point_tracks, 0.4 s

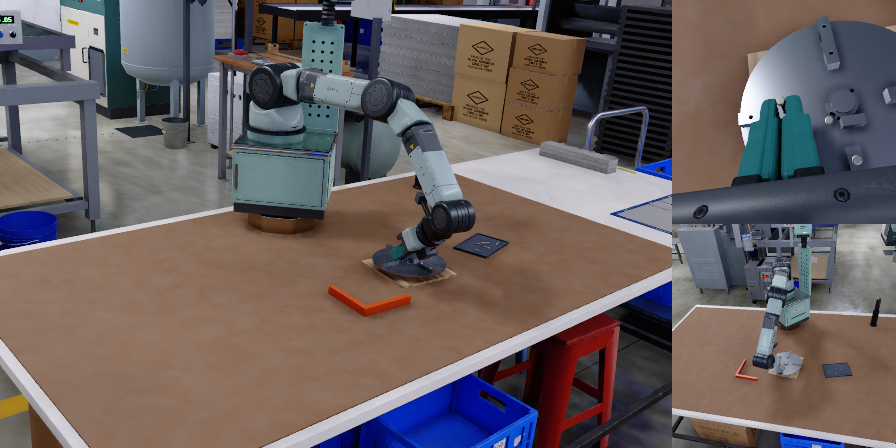R 151 71 1810, -46 39 80, 83 -14 54, 6. Camera 739, 7 -94 -35
0: (425.7, 234.0, 1.714)
1: (393.7, 253.5, 1.803)
2: (402.3, 251.8, 1.817)

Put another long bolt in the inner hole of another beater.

0: (425.5, 234.8, 1.716)
1: (394.5, 254.1, 1.807)
2: (401.1, 252.8, 1.818)
